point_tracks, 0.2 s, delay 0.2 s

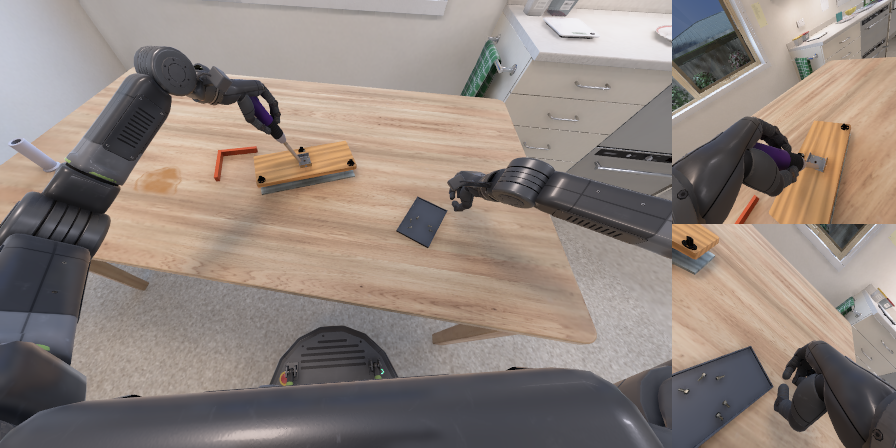R 323 -58 626, -1 53 85, 7 -85 53, 1, tips 17 36 106, 18 59 108, 7 44 74, -10 40 66, -21 39 60. L -166 -251 568, 31 46 83, -46 84 -29, 22, tips 19 -29 124, 23 -65 125, 6 -67 125, -10 -42 57, -22 -42 51. Base. Head -3 53. Camera 555, 0 -53 -85
0: (474.8, 170.3, 0.524)
1: (452.5, 204.9, 0.621)
2: (450.9, 199.0, 0.632)
3: (0.017, 0.036, 0.106)
4: (0.018, 0.059, 0.108)
5: (0.007, 0.044, 0.074)
6: (-0.010, 0.040, 0.066)
7: (-0.021, 0.039, 0.060)
10: (236.9, 74.9, 0.468)
11: (264.1, 128.9, 0.562)
12: (273.4, 117.0, 0.575)
13: (0.019, -0.029, 0.124)
14: (0.023, -0.065, 0.125)
15: (0.006, -0.067, 0.125)
16: (-0.010, -0.042, 0.057)
17: (-0.022, -0.042, 0.051)
base: (0.000, 0.000, 0.000)
head: (-0.059, 0.922)

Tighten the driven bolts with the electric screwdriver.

0: (474.8, 170.3, 0.524)
1: (452.5, 204.9, 0.620)
2: (450.9, 199.0, 0.631)
3: (0.017, 0.035, 0.106)
5: (0.006, 0.044, 0.074)
10: (233.0, 66.2, 0.454)
11: (263.4, 121.0, 0.550)
12: (269.6, 113.1, 0.558)
13: (0.021, -0.051, 0.116)
14: (0.022, -0.056, 0.122)
15: (0.006, -0.057, 0.121)
16: (-0.010, -0.043, 0.056)
17: (-0.021, -0.042, 0.051)
